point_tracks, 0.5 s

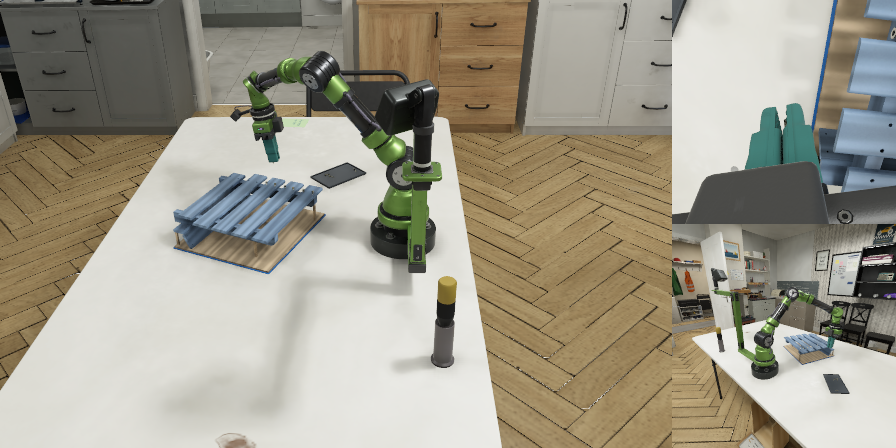R -179 -194 1946, 17 85 49, -16 52 -84, 6. Camera 971, -3 -85 -52
0: (263.2, 116.9, 1.887)
1: (273.8, 153.8, 1.957)
2: (271.6, 157.7, 1.935)

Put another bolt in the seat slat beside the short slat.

0: (269.5, 123.7, 1.846)
1: (264.1, 162.3, 1.910)
2: (265.5, 165.3, 1.893)
